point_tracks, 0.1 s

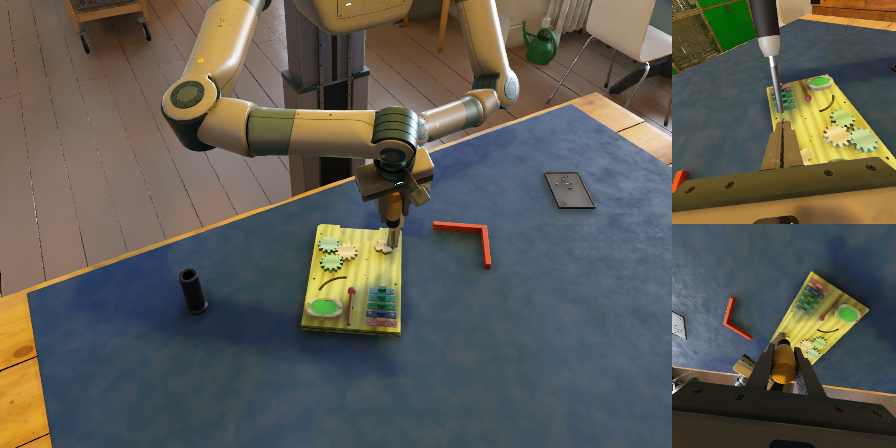R 112 -24 1079, 8 44 90, -95 30 -6, 34. L 130 40 1252, -16 98 -12, -98 -15 15, 2. Base. Camera 1736, 0 -72 -69
0: (392.8, 179.7, 0.971)
1: (405.2, 206.5, 1.080)
2: (379.1, 214.8, 1.077)
10: (399.8, 189.5, 1.267)
11: (387.1, 239.9, 1.254)
12: (396.6, 241.3, 1.250)
base: (0.000, 0.000, 0.000)

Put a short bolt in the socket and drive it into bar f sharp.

0: (392.5, 178.3, 0.972)
1: (396.8, 207.7, 1.080)
2: (387.0, 210.9, 1.079)
10: (399.7, 189.8, 1.265)
11: (387.5, 240.3, 1.252)
12: (396.2, 241.6, 1.249)
